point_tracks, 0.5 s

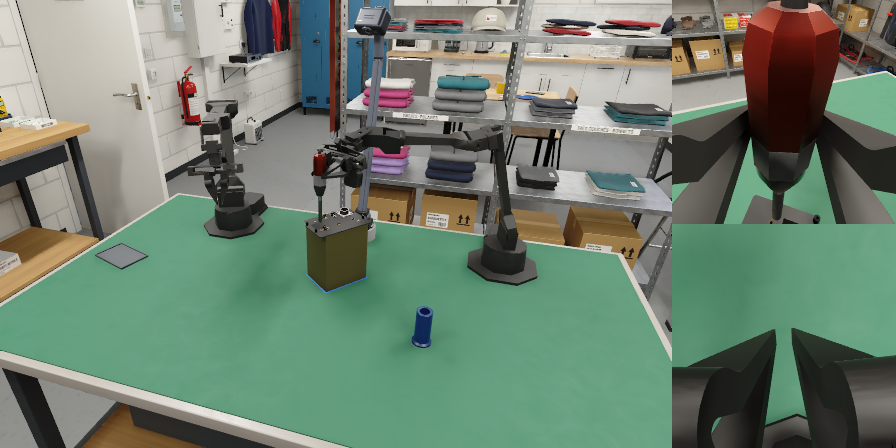R -333 -66 1259, 5 97 22, -99 8 -11, 9. L -42 -126 1134, -63 58 -52, -76 -30 58, 33. Camera 1507, 0 -89 -45
0: (213.6, 157.5, 1.233)
1: (223.7, 199.4, 1.261)
2: (213.2, 200.2, 1.257)
10: (347.3, 150.7, 1.196)
11: (311.2, 171.5, 1.149)
12: (326.3, 176.3, 1.119)

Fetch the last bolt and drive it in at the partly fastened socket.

0: (212.7, 156.9, 1.232)
1: (221.8, 199.0, 1.260)
2: (211.2, 199.6, 1.256)
10: (347.2, 150.6, 1.196)
11: (312.7, 172.0, 1.146)
12: (324.8, 175.8, 1.122)
